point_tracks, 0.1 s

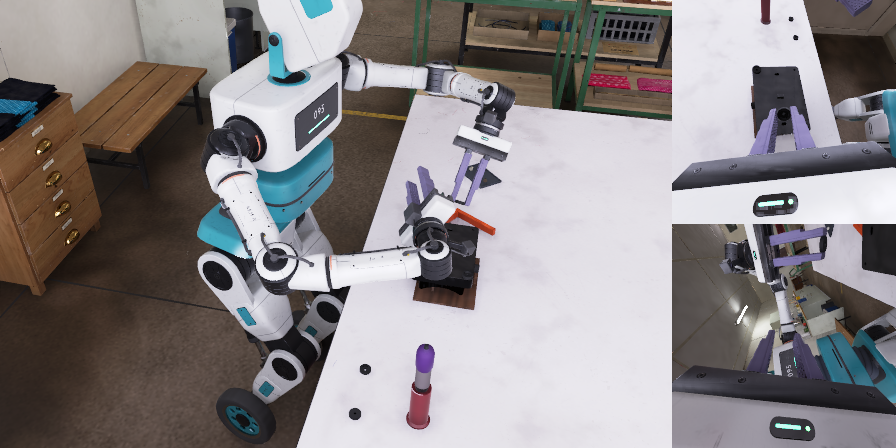R 179 -98 1455, -4 -64 76, -51 67 54, 34. L 303 -62 1606, -34 94 6, -94 -35 5, 24. Base. Camera 1883, 0 -79 -61
0: (424.0, 213.1, 1.364)
1: (423.5, 169.8, 1.441)
2: (409.3, 187.3, 1.470)
10: (477.6, 150.9, 1.599)
11: (451.3, 194.4, 1.607)
12: (468.7, 200.7, 1.604)
base: (0.000, 0.000, 0.000)

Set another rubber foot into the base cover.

0: (424.0, 213.2, 1.364)
1: (423.5, 169.8, 1.441)
2: (409.4, 187.4, 1.470)
10: (479.1, 156.2, 1.581)
11: (457.0, 201.4, 1.617)
12: (473.2, 205.6, 1.613)
